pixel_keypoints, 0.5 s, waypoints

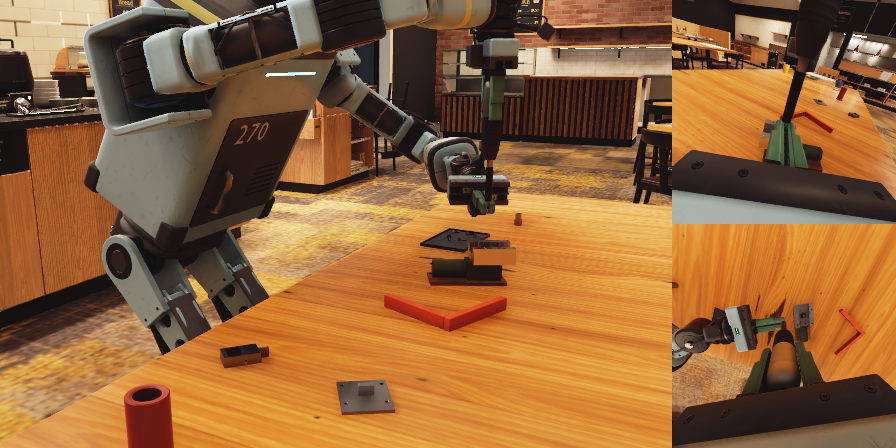R 268 -192 1142, 1 97 23, 7 23 -97, 32. L 271 -32 1190, -3 35 -94, -100 0 3, 3. Base. Camera 369, -1 -97 -24

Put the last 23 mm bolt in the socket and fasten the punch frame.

R657225500651332486655333514 L638443500631472500668472499 B500500500
